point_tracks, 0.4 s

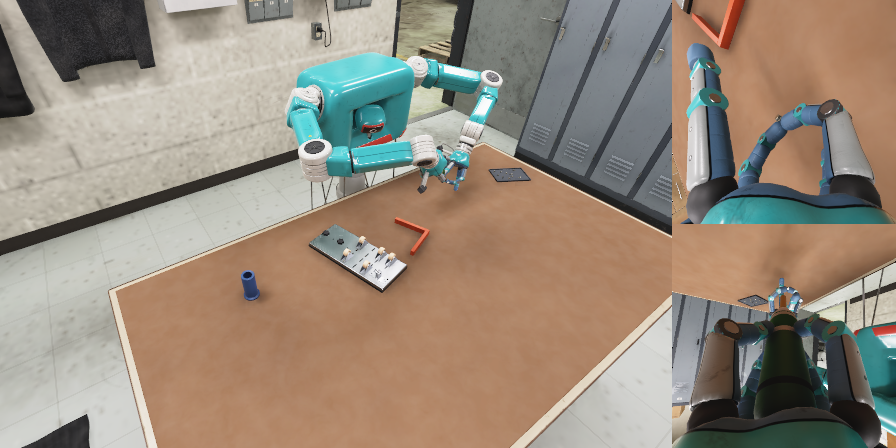R 328 -176 1213, 44 11 89, -40 -87 30, 27, tips 0 -21 121, 22 0 122, 0 19 123, -19 0 122. L 433 -154 1443, -38 92 10, -70 -36 62, 0, tips 0 6 110, 82 0 119, 0 -5 110, -76 0 122. Base. Camera 895, 0 -76 -65
0: (428.7, 159.0, 1.106)
1: (440.2, 174.7, 1.206)
2: (433.2, 162.6, 1.220)
3: (0.000, -0.021, 0.121)
4: (0.022, 0.000, 0.122)
5: (0.000, 0.019, 0.123)
6: (-0.019, 0.000, 0.122)
10: (460.7, 153.4, 1.430)
11: (445.4, 182.0, 1.449)
12: (450.0, 183.5, 1.437)
13: (0.000, 0.006, 0.110)
14: (0.082, 0.000, 0.119)
15: (0.000, -0.005, 0.110)
16: (-0.076, 0.000, 0.122)
base: (0.000, 0.000, 0.000)

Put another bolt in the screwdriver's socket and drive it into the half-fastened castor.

0: (429.4, 158.9, 1.107)
1: (439.7, 172.3, 1.210)
2: (435.0, 163.8, 1.219)
3: (0.000, 0.009, 0.100)
4: (-0.021, -0.001, 0.085)
5: (0.000, -0.024, 0.085)
6: (0.022, -0.001, 0.086)
10: (459.9, 153.8, 1.431)
11: (444.6, 182.4, 1.449)
12: (449.2, 183.9, 1.436)
13: (0.000, 0.001, 0.107)
14: (0.084, 0.000, 0.117)
15: (0.000, 0.003, 0.104)
